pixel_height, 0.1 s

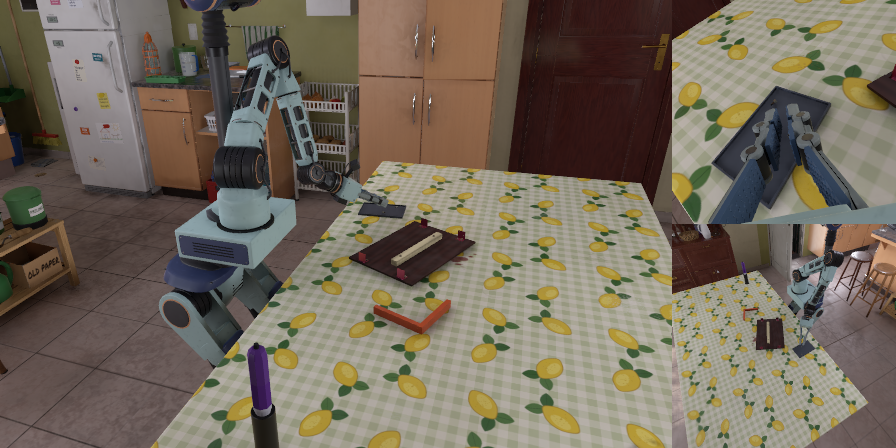R 129 677 1570, 77 50 39, 45 -1 -89, 10. Base. Camera 726, -1 43 90, 100 3 0

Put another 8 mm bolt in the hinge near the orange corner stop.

R380201047500500500500 B500500500
